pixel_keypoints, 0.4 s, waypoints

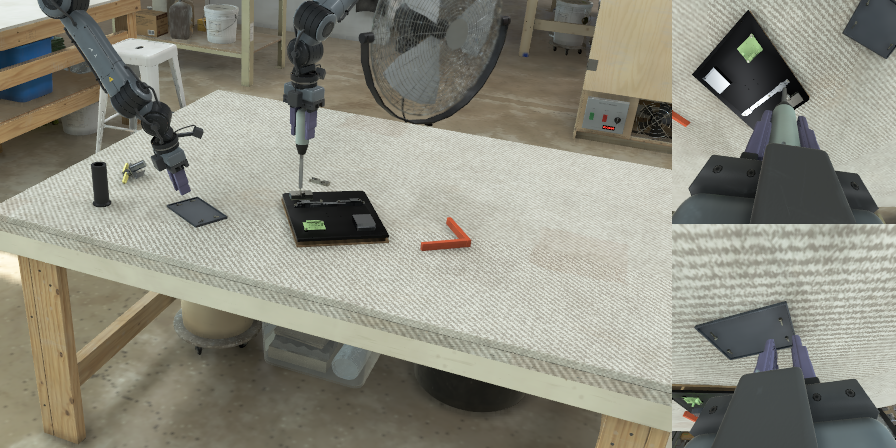R -408 -98 2026, 18 79 59, -59 -39 71, 24. L -84 -234 1943, -5 89 46, -80 -30 51, 35. Base. Camera 1663, 6 -89 -45

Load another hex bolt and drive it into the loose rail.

R333395503349455506344449501 L468300503463367498469369507
